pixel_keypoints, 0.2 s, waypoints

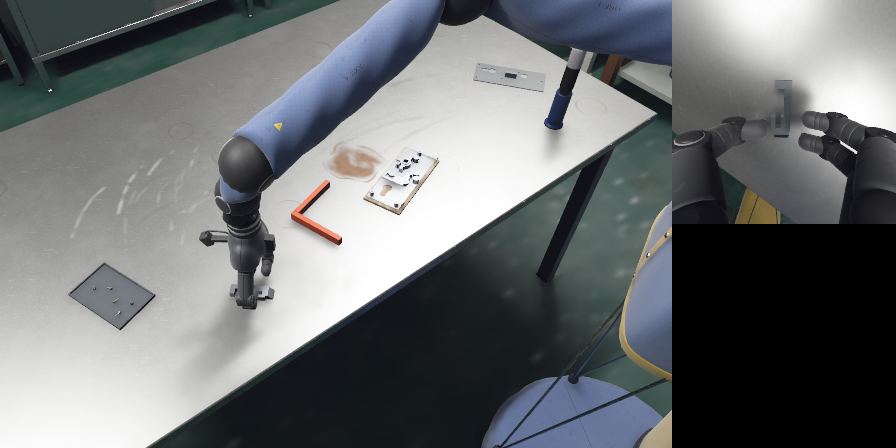R -159 120 1175, 1 65 76, 11 -75 65, 38, tips 0 -31 158, 15 29 160, -15 29 160. Base. Camera 997, 0 -65 -76

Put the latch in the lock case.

R413534501417611499422571502t500500500i500500501m500499500 B500500500
